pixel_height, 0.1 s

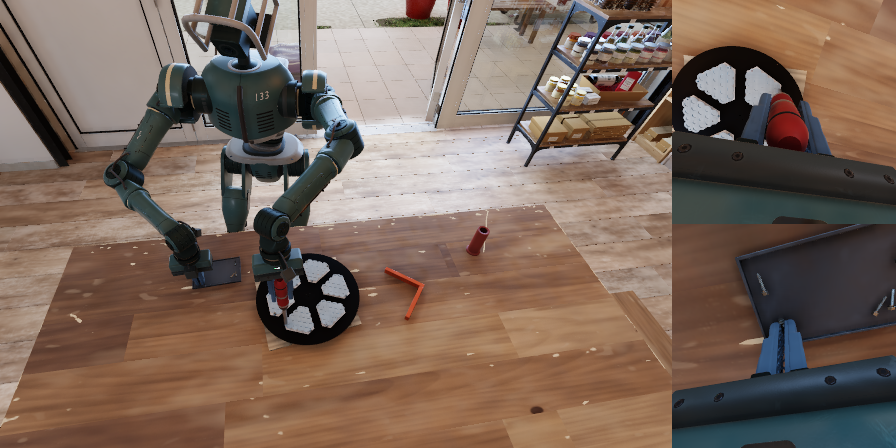R -386 968 601, 0 100 0, 98 0 22, 4. L -102 780 448, 6 96 -26, -98 0 -21, 30. Base. Camera 983, 3 75 66, 100 -4 0

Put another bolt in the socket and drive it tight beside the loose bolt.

R199279014500500500503 L281294200501500500470 B500500500
